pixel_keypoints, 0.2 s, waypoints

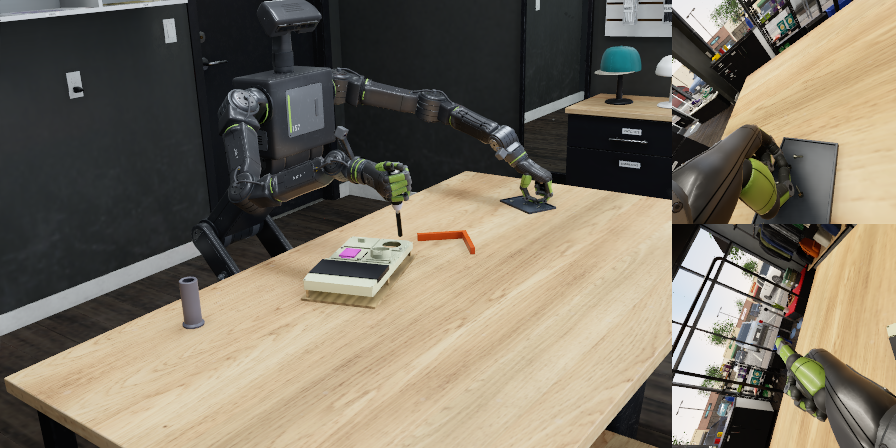R 191 -120 1761, 97 -15 -17, -4 60 -80, 0, tips 65 95 80, 22 33 70, 5 28 64, -11 27 63, -28 40 72. L 601 -59 2315, 8 96 27, -90 -4 42, 0, tips 18 -39 106, 19 -52 108, 7 -44 67, -10 -41 60, -21 -40 54. Base. Camera 731, -6 -94 -32

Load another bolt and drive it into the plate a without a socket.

R531432500583416500583423500t499500500i500503494m500504494r500502496l500501499 L699402498695462499705462497t500498499i500502499m500500500r500501500l500500500 B501500500
